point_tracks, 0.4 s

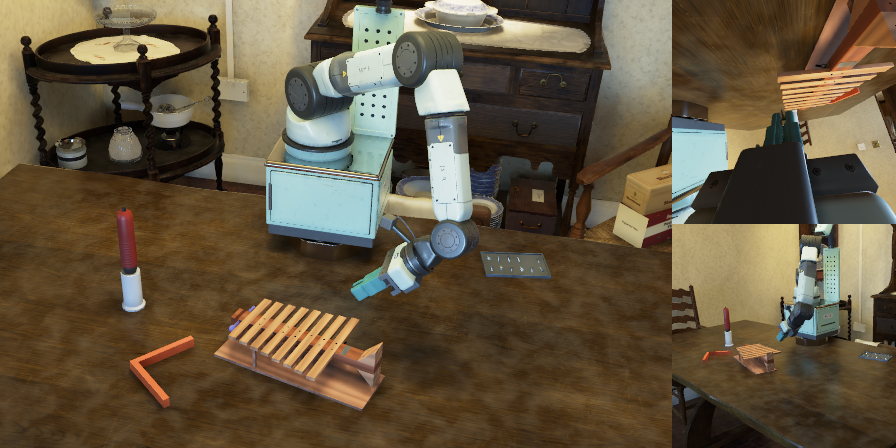R 48 128 1629, -75 46 47, -24 48 -85, 6. Camera 1072, 4 -86 -51
0: (408.9, 261.7, 1.572)
1: (361.2, 285.4, 1.640)
2: (358.3, 292.8, 1.618)

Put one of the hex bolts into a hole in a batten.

0: (375.5, 286.6, 1.561)
1: (319.2, 309.9, 1.597)
2: (319.2, 316.2, 1.579)
